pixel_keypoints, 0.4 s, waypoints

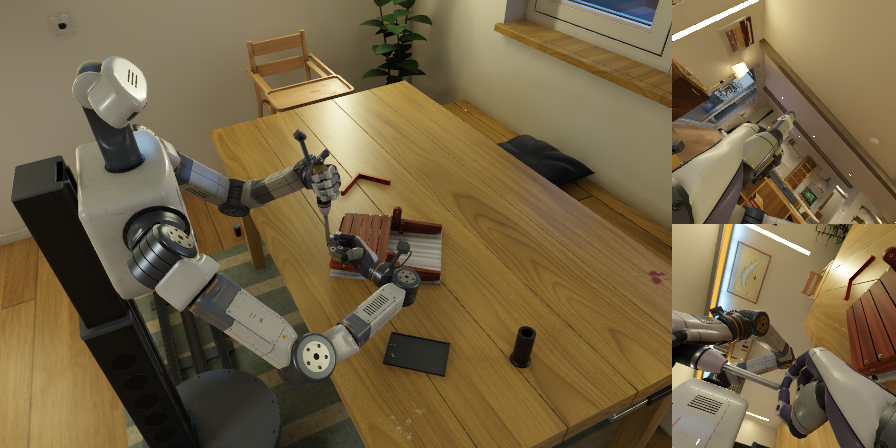R -27 50 1259, -98 -16 -11, 0 -55 84, 0, tips 18 42 106, 19 54 108, 6 45 62, -10 43 56, -22 42 51. L -62 -83 1096, -42 40 -82, -86 11 49, 0, tips 69 -93 80, 22 -49 86, 5 -42 81, -11 -41 78, -29 -45 74. Base. Camera 1037, -7 -77 -63

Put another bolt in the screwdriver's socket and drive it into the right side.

R534545489487531500488524499t501511495i503487489m500500500r500500500l500500501 L494415500467442500474441500t496498500i500502497m500499495r500500496l500500498 B500500500
